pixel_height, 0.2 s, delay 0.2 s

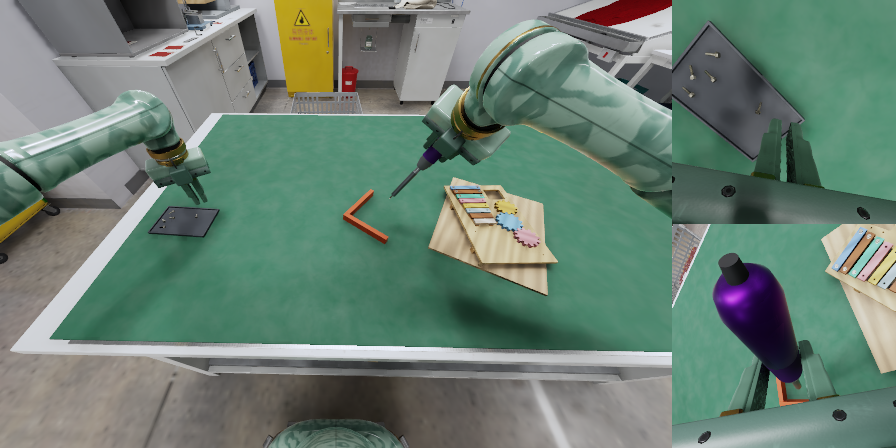R 200 240 396, 4 78 63, 74 40 -55, 31. L -353 398 426, 0 100 1, 87 -1 49, 7. Base. Head 0 50. Camera 457, 0 76 65, 100 0 0

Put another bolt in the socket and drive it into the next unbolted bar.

R481137224508476462470 L190202040503514502501 B500500500
